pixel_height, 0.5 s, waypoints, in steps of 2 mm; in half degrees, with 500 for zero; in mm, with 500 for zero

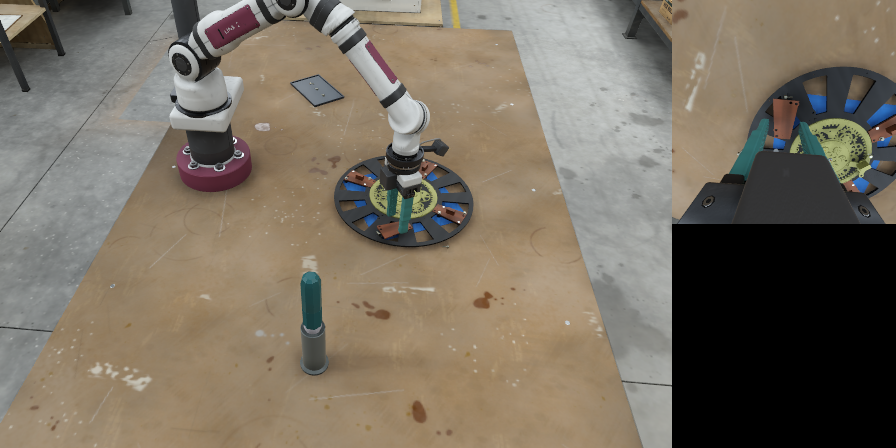R 128 761 814, 0 100 0, -37 0 93, 44. Camera 1563, 0 69 72, 100 0 0

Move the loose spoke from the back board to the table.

R396224391500499499496
